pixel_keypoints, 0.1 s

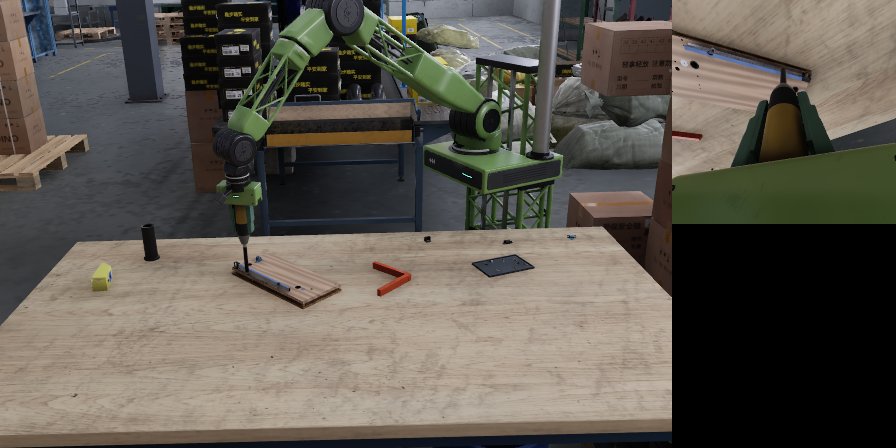R -254 19 1876, 4 91 42, -96 -8 27, 34. Base. Camera 845, -3 -93 -37

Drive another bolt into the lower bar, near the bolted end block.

R403449500414510500400508499 B500500500
